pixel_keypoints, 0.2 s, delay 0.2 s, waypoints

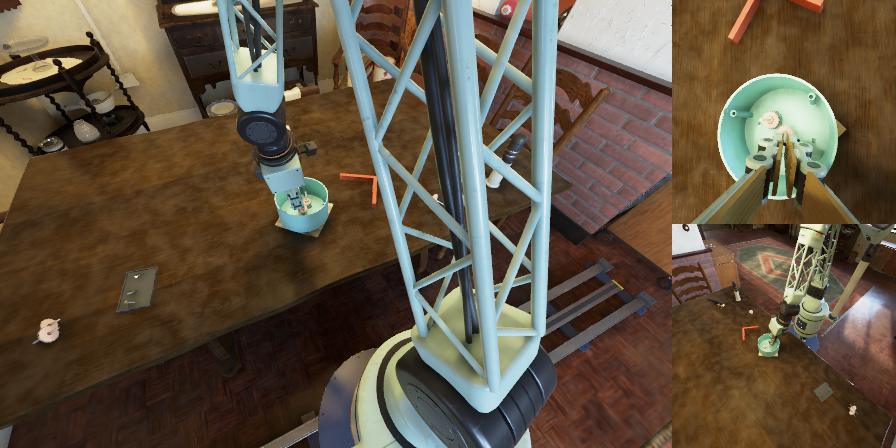R -114 -65 792, 5 39 92, 28 88 -39, 4. Base. Camera 670, 0 -61 -79

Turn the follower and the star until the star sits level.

R451432503460461500461468504 B500501500
